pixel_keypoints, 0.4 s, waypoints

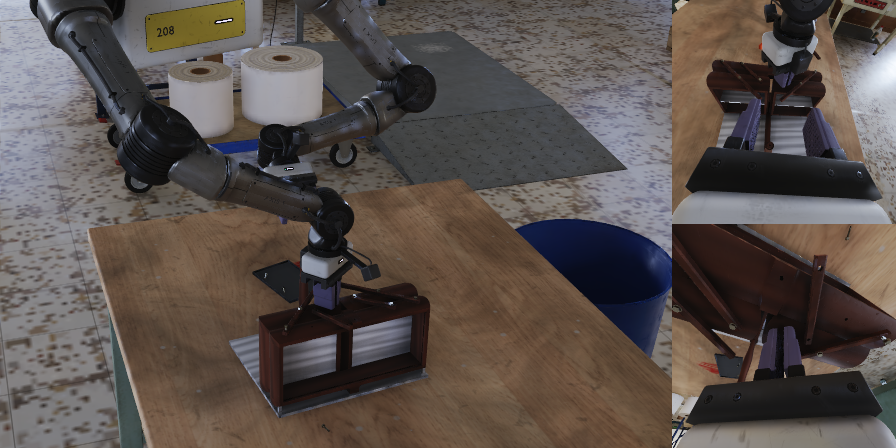R -17 135 1891, -2 89 46, -51 39 -77, 5. L -68 -25 1985, 31 73 -61, -94 14 -31, 54. Base. Camera 1174, 2 -89 -46

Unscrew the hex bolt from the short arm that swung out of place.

R491523501495609496484609506 L446413501445483501482475501 B500500500
